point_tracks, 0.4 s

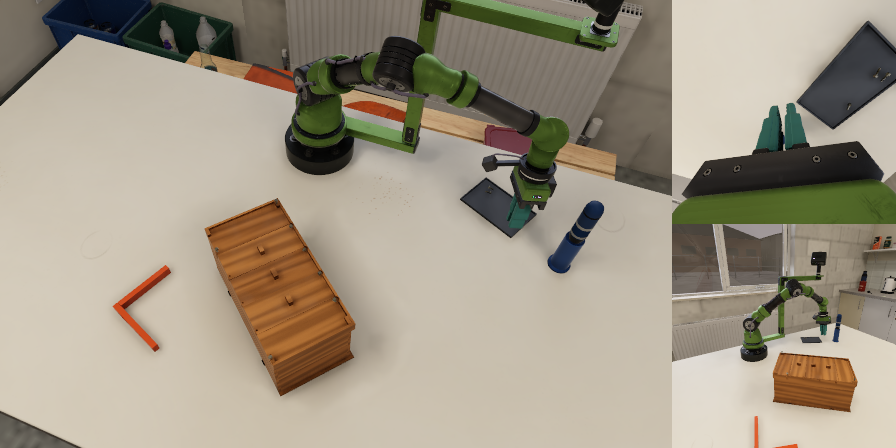R 378 -10 1151, -6 71 71, 2 -71 71, 10. Camera 1014, 1 -58 -82
0: (532.4, 174.6, 1.066)
1: (516.2, 223.4, 1.140)
2: (513.2, 213.4, 1.162)

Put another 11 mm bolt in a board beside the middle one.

0: (537.8, 160.2, 1.121)
1: (524.2, 203.5, 1.207)
2: (523.6, 193.3, 1.225)
